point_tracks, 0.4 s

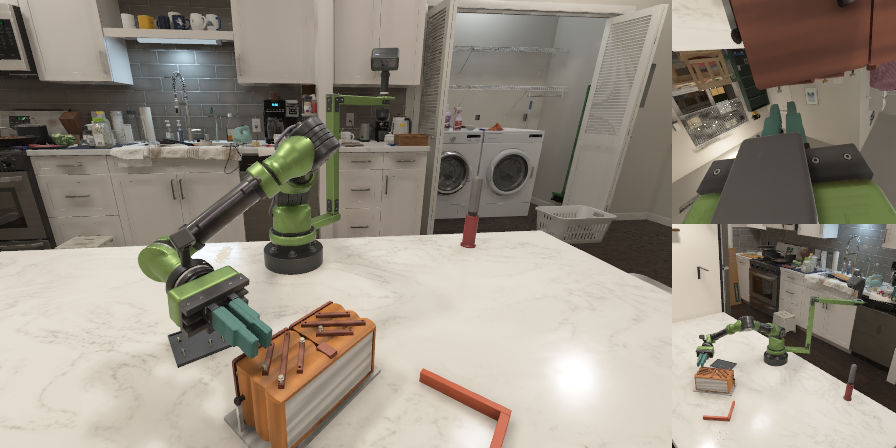R -99 143 404, 77 41 -49, 61 -28 74, 11. Camera 417, 0 -94 -33
0: (200.1, 289.1, 0.462)
1: (245.0, 344.9, 0.392)
2: (264.7, 331.4, 0.415)

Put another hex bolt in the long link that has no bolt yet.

0: (183.8, 241.1, 0.485)
1: (208.4, 313.7, 0.433)
2: (234.9, 301.9, 0.461)
